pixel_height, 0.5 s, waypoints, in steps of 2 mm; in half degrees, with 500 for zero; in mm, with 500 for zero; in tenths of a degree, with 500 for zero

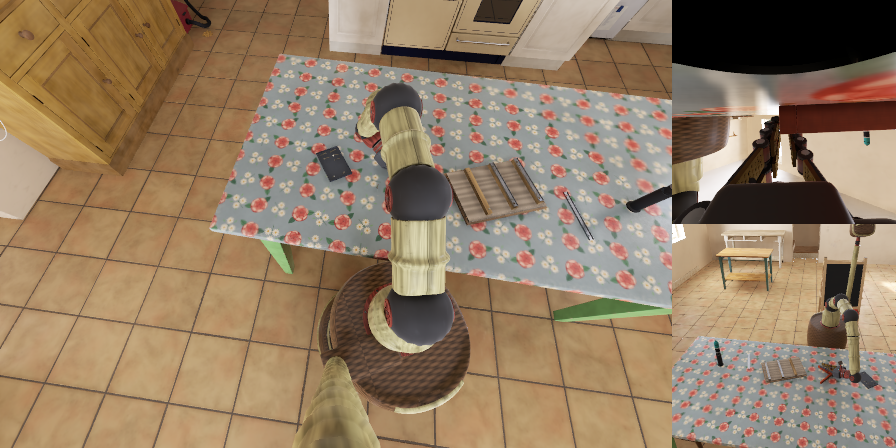R 294 829 525, 65 28 -71, 74 0 68, 12. Base. Camera 1623, 0 92 40, 100 0 0

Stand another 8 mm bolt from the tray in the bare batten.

R414184397500500500494 B500501500
